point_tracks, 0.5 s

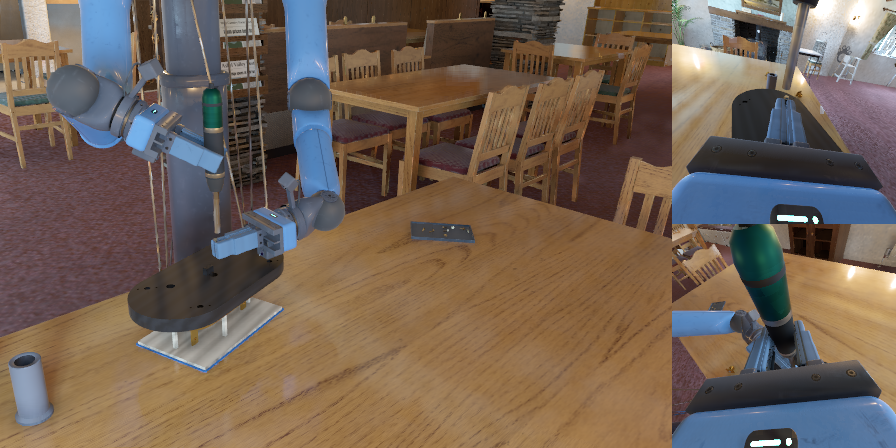R -187 -102 935, 89 42 18, 1 38 -92, 30. L -189 39 1001, -76 28 -59, -65 -31 69, 2. Base. Camera 573, 3 -92 -38
0: (139.7, 121.8, 0.913)
1: (216.4, 152.4, 0.958)
2: (210.7, 161.6, 0.912)
10: (279.1, 225.7, 1.072)
11: (216.6, 244.4, 1.008)
12: (223.5, 248.9, 0.994)
base: (0.000, 0.000, 0.000)

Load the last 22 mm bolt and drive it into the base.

0: (138.7, 126.7, 0.918)
1: (213.5, 159.5, 0.949)
2: (211.2, 163.3, 0.930)
10: (279.2, 225.7, 1.071)
11: (216.8, 244.3, 1.008)
12: (223.3, 248.5, 0.993)
